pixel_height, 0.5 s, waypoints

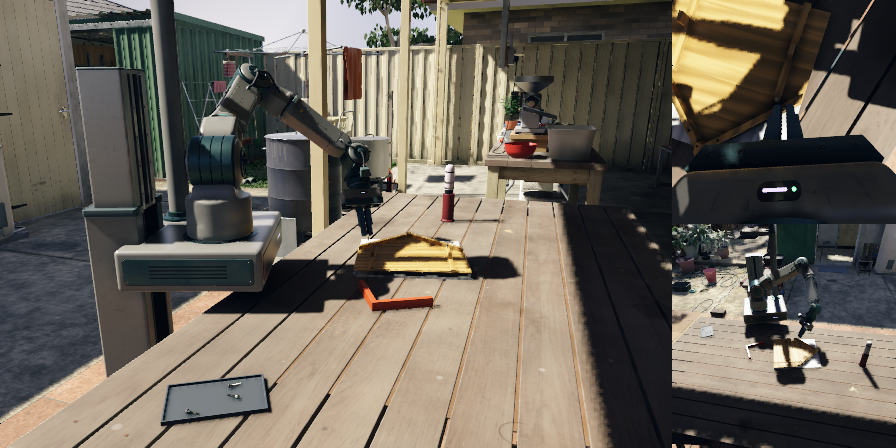R 82 389 1396, 14 87 -48, -96 0 -27, 6. Base. Camera 451, 0 25 97, 100 1 0

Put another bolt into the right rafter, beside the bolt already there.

R366232057500500500494 B500500500
